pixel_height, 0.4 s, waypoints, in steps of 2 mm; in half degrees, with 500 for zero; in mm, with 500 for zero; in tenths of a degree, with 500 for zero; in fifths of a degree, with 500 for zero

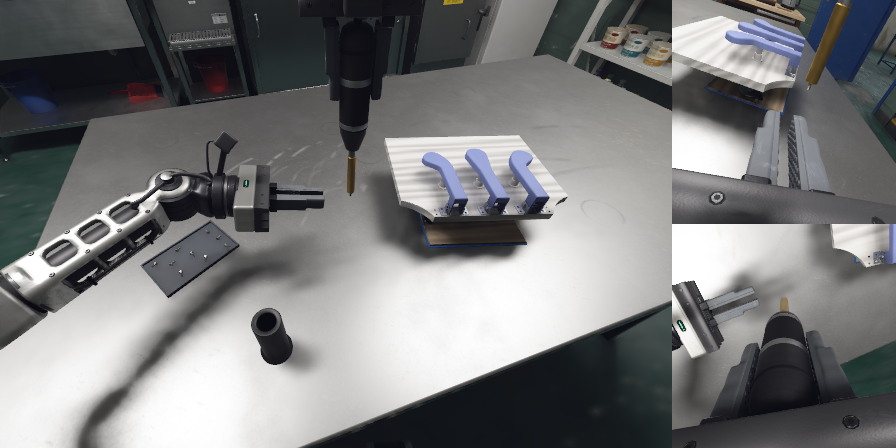R 22 151 347, 0 100 0, 100 0 3, 37. L -32 332 354, 98 15 13, 15 -8 -99, 9. Base. Head -4 48. Camera 1222, 0 74 67, 100 0 0

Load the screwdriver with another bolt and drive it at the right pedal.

R434078538500500500490 L298152467463462468501 B500500500 E499500
